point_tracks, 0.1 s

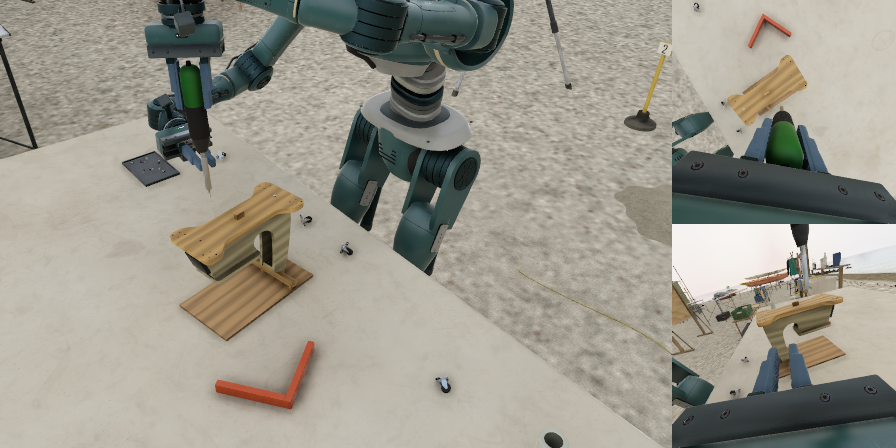R -272 -128 1211, 60 58 -55, -79 36 -49, 15. L -231 -200 942, 1 88 48, -100 3 -3, 34. Base. Camera 800, 0 -80 -60
0: (178.4, 132.8, 1.276)
1: (212.0, 158.9, 1.219)
2: (196.8, 164.1, 1.202)
10: (182.6, 22.3, 0.885)
11: (176.3, 99.9, 0.941)
12: (209.5, 99.1, 0.943)
base: (0.000, 0.000, 0.000)

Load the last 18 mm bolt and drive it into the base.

0: (178.3, 132.9, 1.276)
1: (211.9, 159.0, 1.219)
2: (196.7, 164.1, 1.202)
10: (174.1, 32.5, 0.845)
11: (178.9, 112.6, 0.902)
12: (191.9, 112.2, 0.903)
